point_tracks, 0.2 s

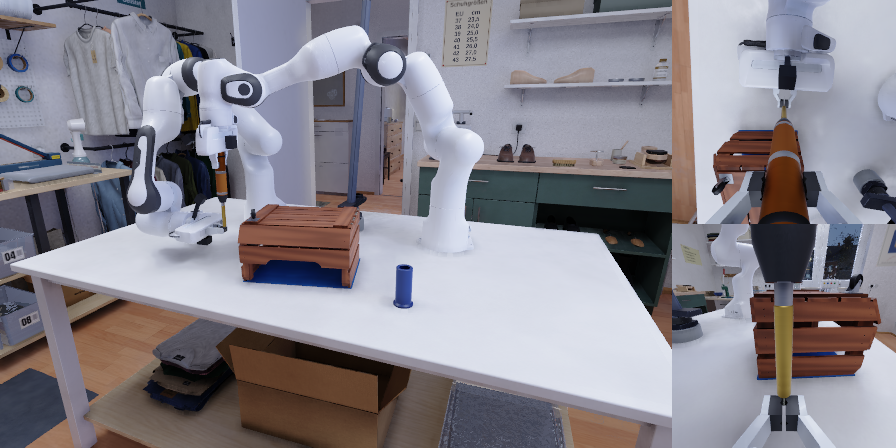R -355 17 1244, 97 9 -21, -23 28 -93, 3. L -345 -180 1182, -2 96 29, 17 -29 94, 31. Camera 468, -1 -96 -29
0: (186.2, 225.0, 1.269)
1: (222.6, 227.5, 1.255)
2: (219.0, 229.7, 1.234)
10: (215.5, 120.3, 1.147)
11: (221.9, 161.0, 1.206)
12: (214.3, 163.5, 1.158)

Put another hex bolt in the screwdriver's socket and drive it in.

0: (186.1, 224.7, 1.269)
1: (222.6, 227.1, 1.255)
2: (218.9, 229.3, 1.233)
10: (215.5, 120.4, 1.149)
11: (219.7, 161.8, 1.192)
12: (216.7, 162.7, 1.173)
